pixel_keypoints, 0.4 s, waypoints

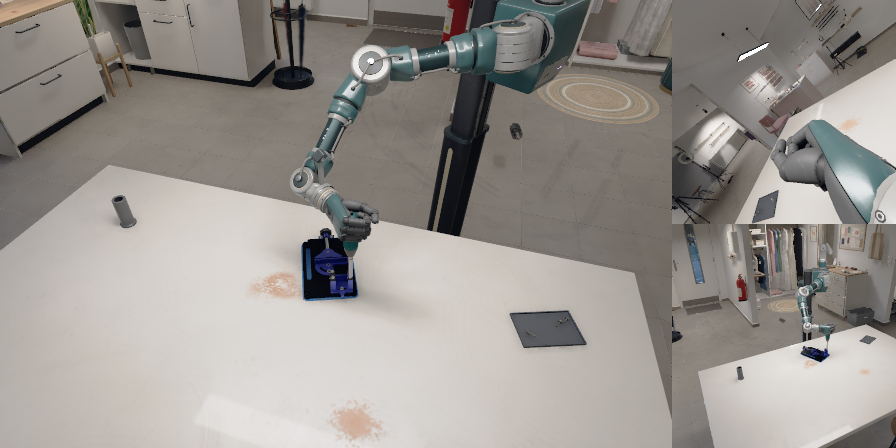R 102 0 954, 97 21 -9, -21 63 -75, 0, tips 35 65 102, 20 40 66, 5 36 69, -9 30 66, -20 29 65. Base. Camera 886, 0 -75 -66

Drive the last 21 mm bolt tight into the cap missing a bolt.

R493470480548485483546494482t500500500i500505491m500507487r498513487l499510482 B500500500
